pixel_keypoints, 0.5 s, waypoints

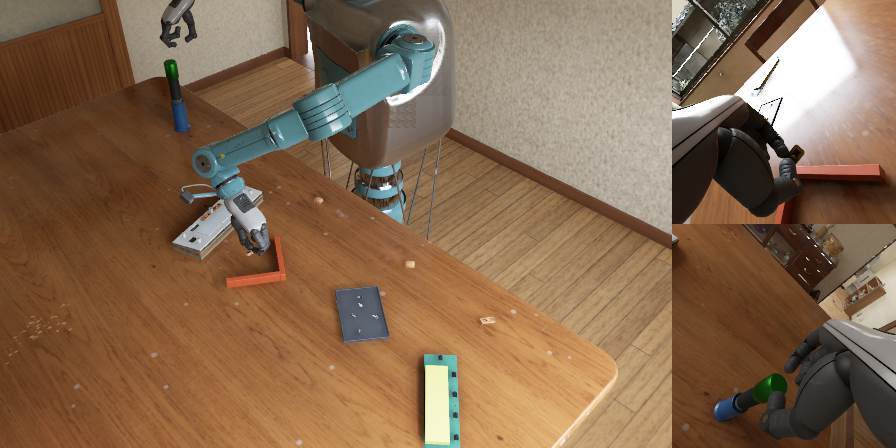R -431 -497 1813, 2 76 64, -73 45 -52, 15, tips 17 26 107, 17 68 108, 6 43 74. L -176 63 1429, 11 82 56, -72 -32 62, 0, tips 18 -36 106, 19 -54 107, 6 -44 66. Base. Camera 1044, -1 -77 -64

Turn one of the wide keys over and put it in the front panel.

R338170501352229502339237500t500500500i500501500m500500500 L409472500416538500422542500t500497498i500502499m500500500 B504398535
